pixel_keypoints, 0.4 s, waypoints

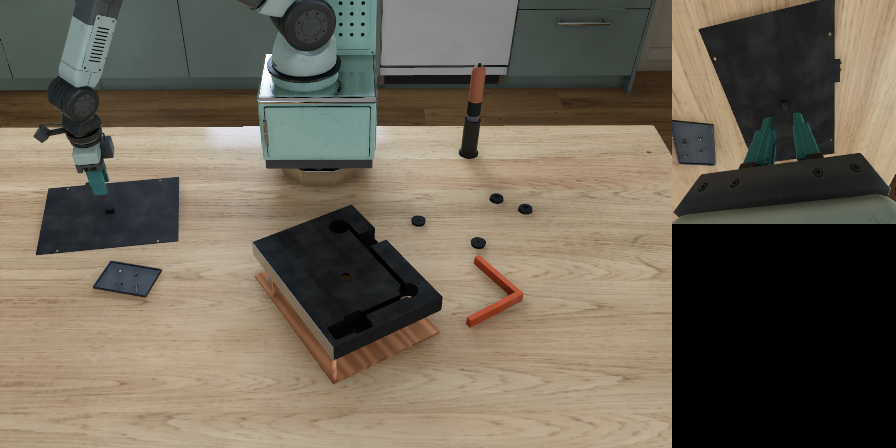R -502 -87 1563, 0 69 72, -14 -72 68, 27. Camera 1033, -1 -77 -64

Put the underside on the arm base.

R252373500264447501266428499
